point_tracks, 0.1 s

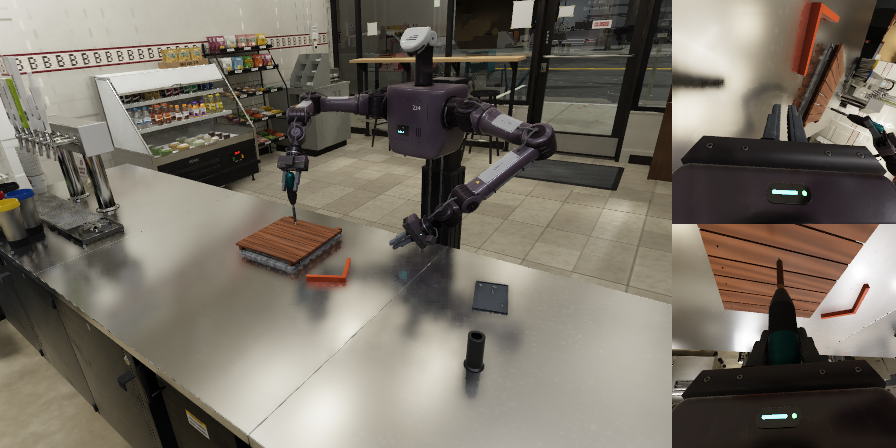R -174 -135 1583, -11 98 -15, 95 7 -29, 36. L 201 69 1447, -75 47 47, -63 -72 -29, 9. Base. Camera 751, -6 -91 -42
0: (293.0, 156.5, 1.601)
1: (282.0, 186.8, 1.591)
2: (295.8, 187.4, 1.575)
10: (423.1, 226.8, 1.391)
11: (391.0, 240.0, 1.443)
12: (395.9, 245.9, 1.451)
base: (0.000, 0.000, 0.000)

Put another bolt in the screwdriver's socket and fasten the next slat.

0: (283.0, 156.9, 1.621)
1: (273.2, 186.9, 1.610)
2: (284.4, 187.4, 1.597)
10: (431.5, 227.5, 1.367)
11: (400.8, 245.2, 1.417)
12: (406.4, 248.6, 1.433)
